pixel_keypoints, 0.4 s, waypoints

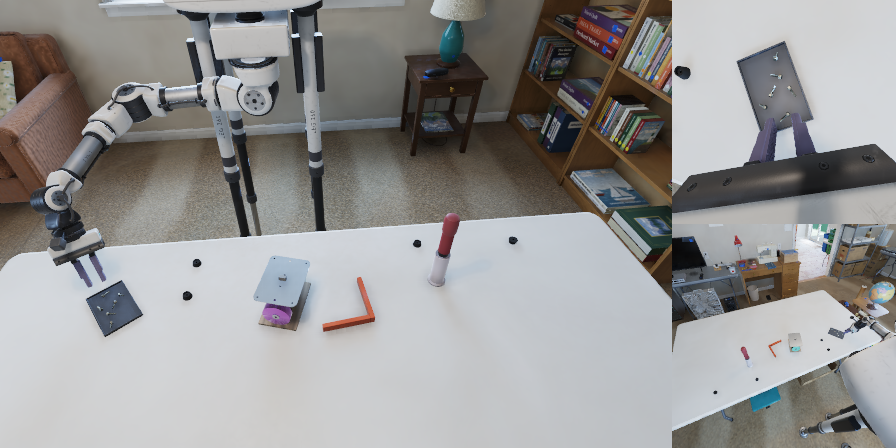R -625 144 1010, 26 90 34, -83 39 -40, 22. Base. Camera 851, -1 -73 -69

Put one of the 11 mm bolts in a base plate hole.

R256553468278618446257624455 B500500500
